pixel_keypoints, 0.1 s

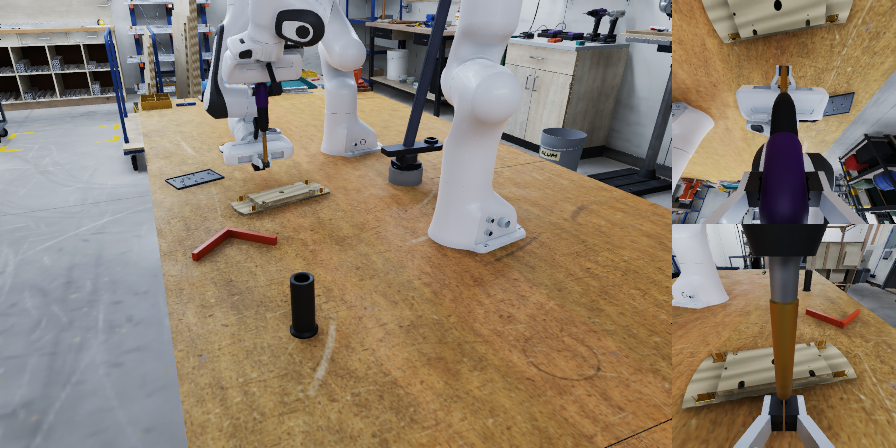R -199 -169 1342, 40 61 -68, -91 18 -37, 2. L -194 -347 1244, -19 65 73, -89 19 -40, 34. Camera 509, 0 -90 -44

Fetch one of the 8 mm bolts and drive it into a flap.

R417377501435408503422411498 L429235500421300505429298494
